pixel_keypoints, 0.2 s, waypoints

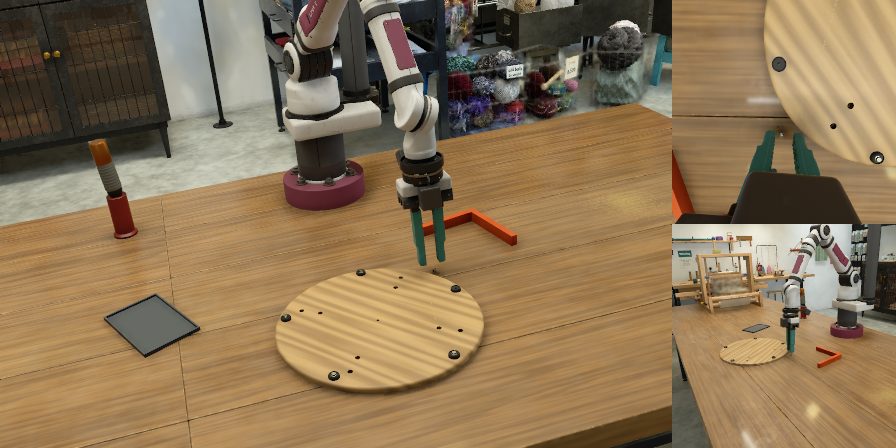R 157 52 1210, 15 91 40, -98 20 -10, 20. Camera 634, -10 -89 -45

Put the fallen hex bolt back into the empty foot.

R584444504603540507583550499
